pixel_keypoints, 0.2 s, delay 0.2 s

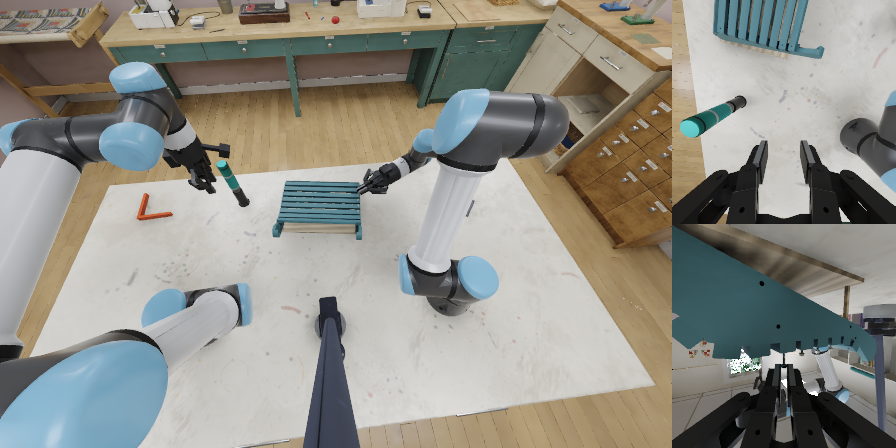R 106 -137 915, -87 49 -8, 48 76 -44, 6. L -359 -120 666, 0 50 87, 21 85 -49, 36. Camera 847, 0 -50 -87

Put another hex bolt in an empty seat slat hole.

R552426505525445502527449508
